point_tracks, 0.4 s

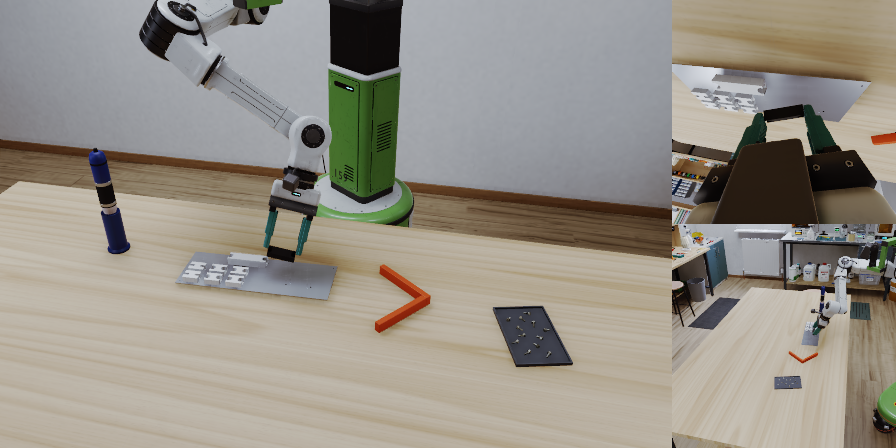R -105 42 1168, -24 96 12, 97 23 10, 55. Base. Camera 721, 0 -85 -53
0: (296.7, 185.7, 1.153)
1: (264.2, 239.5, 1.164)
2: (300.8, 248.1, 1.171)
base: (0.000, 0.000, 0.000)

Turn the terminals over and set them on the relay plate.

0: (304.4, 199.8, 1.163)
1: (278.9, 257.0, 1.149)
2: (311.5, 261.5, 1.142)
